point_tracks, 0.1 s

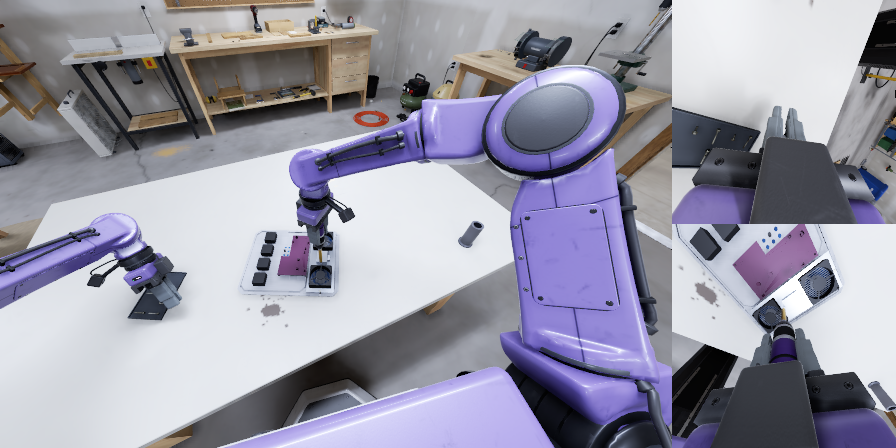R -47 28 602, 0 65 76, 44 -68 59, 32. L -428 201 588, 32 86 40, 33 29 -90, 9. Base. Camera 653, 0 -66 -75
0: (314.6, 201.0, 0.512)
1: (312.8, 240.6, 0.587)
2: (322.3, 226.8, 0.618)
10: (142.0, 263.3, 0.541)
11: (170.2, 302.7, 0.575)
12: (173.8, 296.1, 0.601)
base: (0.000, 0.000, 0.000)

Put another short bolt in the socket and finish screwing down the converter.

0: (314.6, 200.8, 0.511)
1: (315.8, 236.1, 0.595)
2: (319.5, 230.8, 0.607)
10: (130.9, 265.1, 0.532)
11: (162.3, 301.8, 0.581)
12: (167.2, 293.5, 0.606)
